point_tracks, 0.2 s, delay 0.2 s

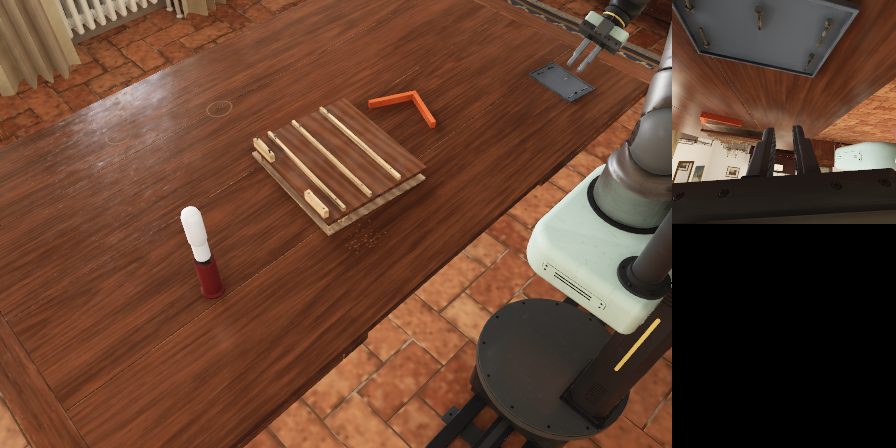R 612 -406 1452, -62 77 16, 72 64 -27, 18. Base. Camera 963, 0 -63 -77
0: (608.6, 24.2, 1.433)
1: (569.4, 59.0, 1.457)
2: (582.1, 67.5, 1.447)
base: (0.000, 0.000, 0.000)

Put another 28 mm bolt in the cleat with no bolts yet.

0: (621.8, 34.8, 1.481)
1: (583.5, 68.3, 1.507)
2: (595.9, 75.5, 1.489)
